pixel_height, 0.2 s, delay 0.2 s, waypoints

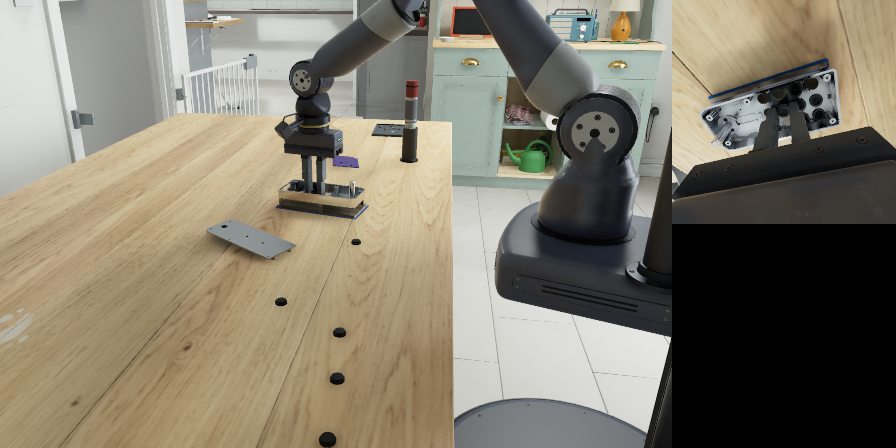R -46 388 1147, 1 100 1, -92 0 39, 17. Base. Camera 429, 0 38 93, 100 0 0

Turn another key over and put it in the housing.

R314187040500500500498
